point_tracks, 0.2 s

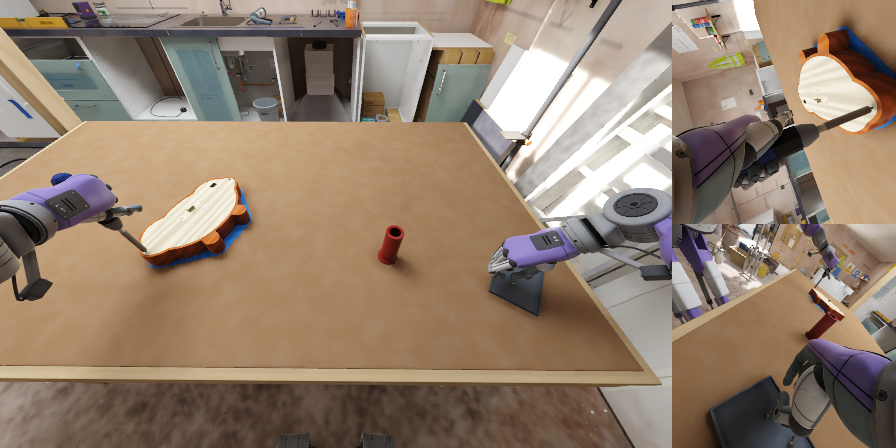R 370 117 503, 0 64 76, -100 -7 5, 3, tips 18 34 106, 18 60 108, 6 43 74, -10 40 66. L -477 -53 441, -70 -23 67, -66 55 -51, 0, tips 63 -97 79, 20 -30 76, 5 -28 63, -11 -27 55. Base. Head 0 50. Camera 1248, 0 -64 -77
0: (541.4, 245.2, 0.411)
1: (509.0, 276.7, 0.502)
2: (498.2, 275.9, 0.503)
3: (0.018, 0.034, 0.106)
4: (0.018, 0.060, 0.108)
5: (0.006, 0.043, 0.074)
6: (-0.010, 0.040, 0.066)
10: (85.4, 206.4, 0.360)
11: (81.0, 197.9, 0.436)
12: (93.6, 192.8, 0.446)
13: (0.063, -0.097, 0.079)
14: (0.020, -0.030, 0.076)
15: (0.005, -0.028, 0.063)
16: (-0.011, -0.027, 0.055)
base: (0.000, 0.000, 0.000)
head: (0.000, 0.871)

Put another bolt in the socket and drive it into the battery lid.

0: (543.4, 244.1, 0.409)
1: (510.8, 276.6, 0.499)
2: (499.3, 274.4, 0.503)
10: (84.9, 206.1, 0.359)
11: (80.8, 197.9, 0.435)
12: (93.6, 192.7, 0.445)
13: (0.064, -0.096, 0.079)
14: (0.021, -0.031, 0.068)
15: (0.005, -0.031, 0.058)
16: (-0.011, -0.030, 0.052)
